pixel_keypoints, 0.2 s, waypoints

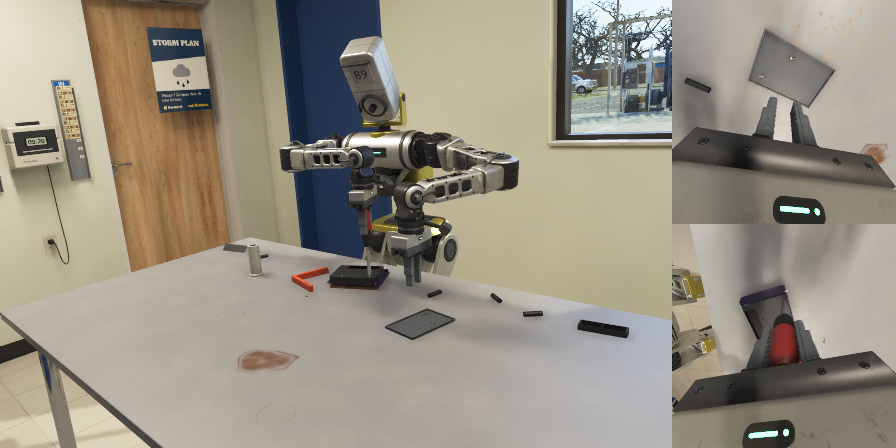R 87 15 1504, 9 97 23, -38 24 -89, 30. L 190 135 1269, 8 97 22, -64 22 -73, 20. Base. Camera 549, -9 -97 -23

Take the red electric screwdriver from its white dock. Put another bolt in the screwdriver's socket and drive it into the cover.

R526449501532507498527511504 L575510499572584500580577500 B500500500
